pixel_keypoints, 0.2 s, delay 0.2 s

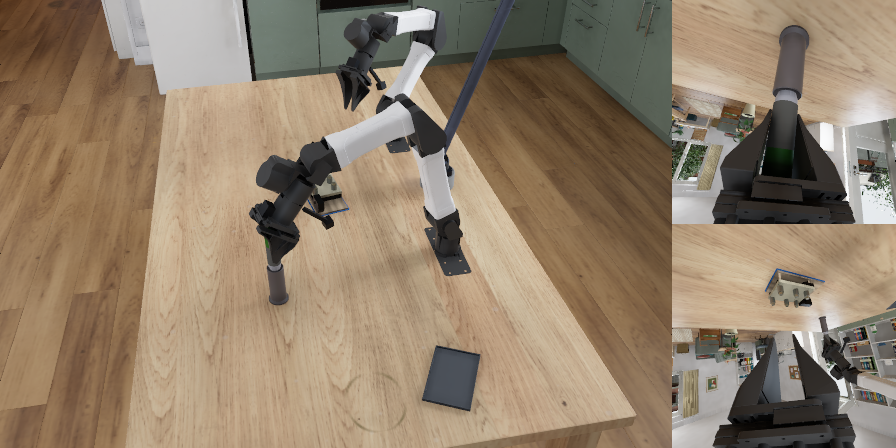R 42 -345 1896, -41 91 -6, 81 33 -48, 22. L -139 70 1463, -54 78 31, 37 55 -75, 32. Camera 1064, -4 -80 -60

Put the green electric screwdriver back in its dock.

R530269500 L466483500443558495434532505
